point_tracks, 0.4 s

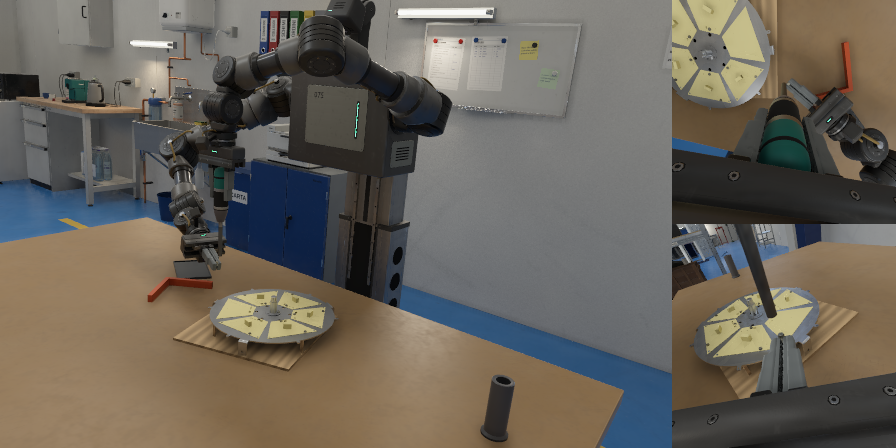R -310 104 1393, 49 50 -71, -84 8 -53, 2. L -281 -73 1327, -8 96 27, -83 -21 51, 36. Base. Camera 1353, 7 -96 -26
0: (199.7, 239.3, 1.478)
1: (218.5, 263.1, 1.398)
2: (210.4, 264.1, 1.387)
10: (221.1, 144.1, 1.295)
11: (211.9, 191.1, 1.341)
12: (228.5, 195.2, 1.313)
base: (0.000, 0.000, 0.000)

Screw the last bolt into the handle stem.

0: (201.2, 242.2, 1.470)
1: (219.8, 266.0, 1.389)
2: (212.1, 267.0, 1.378)
10: (221.5, 143.6, 1.295)
11: (217.4, 191.8, 1.332)
12: (223.3, 193.3, 1.321)
